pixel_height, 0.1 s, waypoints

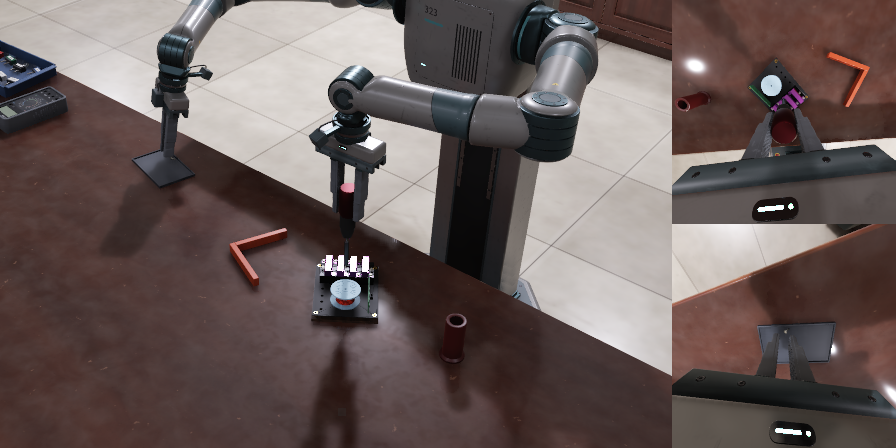R -387 1183 1892, -15 99 -7, 41 0 -91, 18. L 46 1018 1422, 0 100 0, -81 0 59, 37. Base. Camera 1217, 1 60 80, 100 -2 0

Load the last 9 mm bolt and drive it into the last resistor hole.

R166150029500500500500 L347207201500501500490 B500500500
